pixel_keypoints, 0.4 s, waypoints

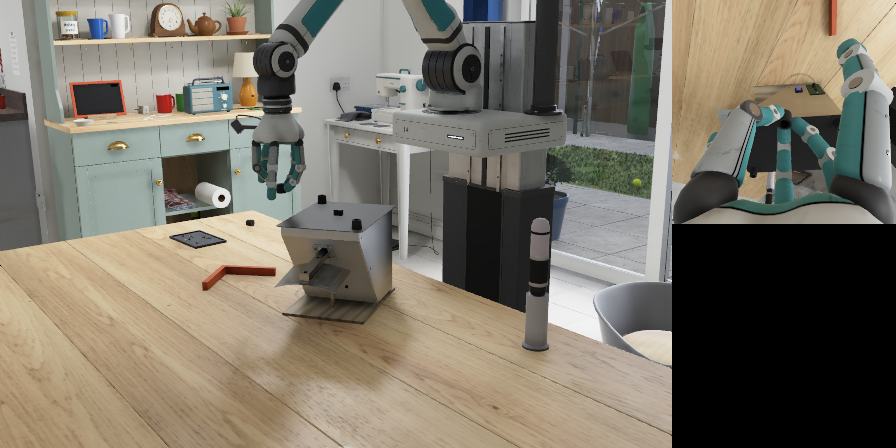R -115 -81 1659, 3 97 25, 98 -7 19, 14, tips 0 -14 146, 89 -29 145, 9 13 146, -9 13 146, -91 -30 145. Base. Camera 571, -2 -97 -24

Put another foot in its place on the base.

R447368449444459450454457450t500508495i500500500m496494496r504494497l500500500 B500500500
